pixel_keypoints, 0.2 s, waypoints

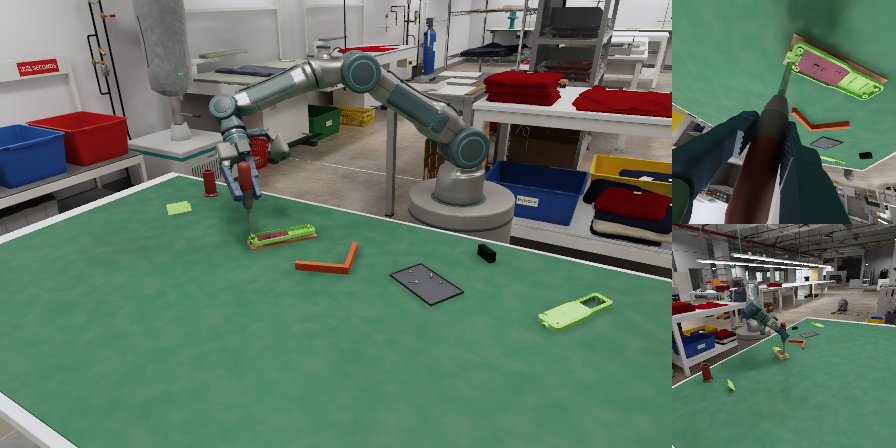R -208 -76 1198, 35 90 -25, 87 -22 43, 32. Base. Camera 588, -2 -90 -43

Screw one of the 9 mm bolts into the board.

R410395496417458498432454494 B500501500
